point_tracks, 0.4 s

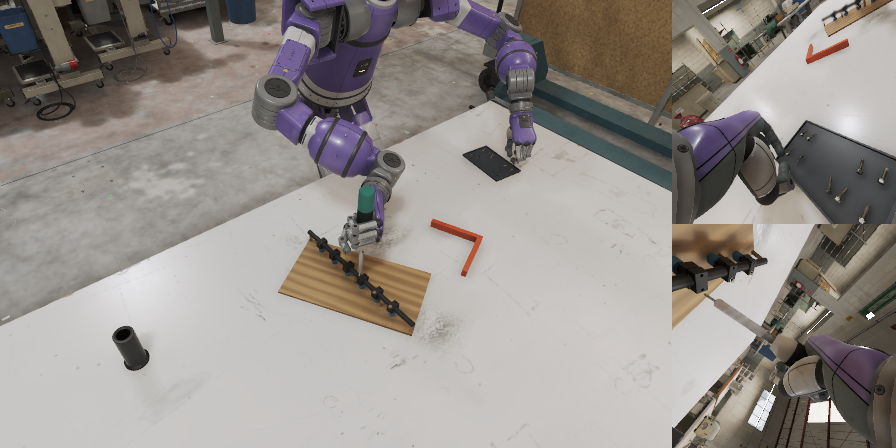R -1 32 896, -85 38 -37, 53 61 -59, 0, tips 35 64 103, 20 37 69, 5 36 68, -10 33 62. L 517 -188 1375, 0 74 67, -10 -67 73, 3, tips 17 -34 107, 18 -61 108, 6 -43 74, -10 -40 66. Base. Camera 1596, 1 -72 -69
0: (385.0, 216.3, 0.941)
1: (332.0, 236.4, 0.902)
2: (337.5, 242.9, 0.891)
3: (0.035, 0.064, 0.103)
4: (0.020, 0.037, 0.069)
5: (0.005, 0.036, 0.068)
6: (-0.010, 0.033, 0.062)
10: (521.3, 123.2, 1.294)
11: (508.8, 156.9, 1.383)
12: (511.7, 161.4, 1.366)
13: (0.017, -0.034, 0.107)
14: (0.018, -0.061, 0.108)
15: (0.006, -0.043, 0.074)
16: (-0.010, -0.040, 0.066)
base: (0.000, 0.000, 0.000)

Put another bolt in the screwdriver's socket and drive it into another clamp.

0: (385.7, 217.7, 0.937)
1: (332.4, 238.1, 0.899)
2: (337.9, 244.7, 0.887)
3: (0.034, 0.064, 0.102)
4: (0.022, 0.046, 0.057)
5: (0.005, 0.043, 0.059)
6: (-0.010, 0.043, 0.054)
10: (521.3, 123.1, 1.294)
11: (508.8, 156.8, 1.383)
12: (511.7, 161.3, 1.366)
